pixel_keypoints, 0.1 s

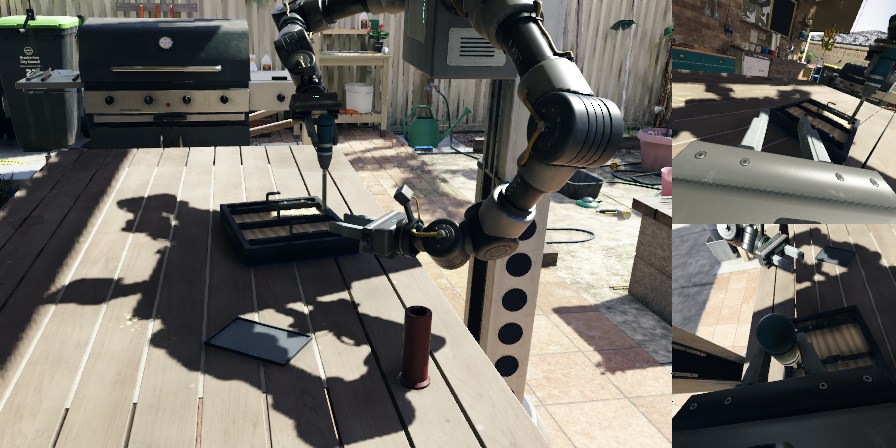R -25 -190 1464, 25 85 -46, -94 10 -32, 36. L 13 -1 1211, -85 -17 50, 53 -29 80, 40. Base. Camera 543, 2 -94 -34

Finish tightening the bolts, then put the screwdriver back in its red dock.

R470311496492370494471372496 L563515500 B500500500
